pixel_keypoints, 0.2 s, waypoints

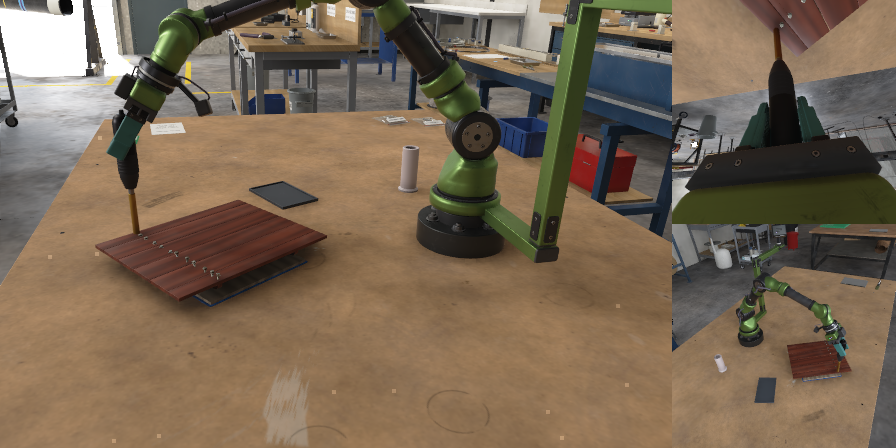R -364 -131 942, -55 81 23, 23 40 -89, 38. Camera 459, 2 -92 -40

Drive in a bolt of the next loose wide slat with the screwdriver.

R318292501285382484284387520
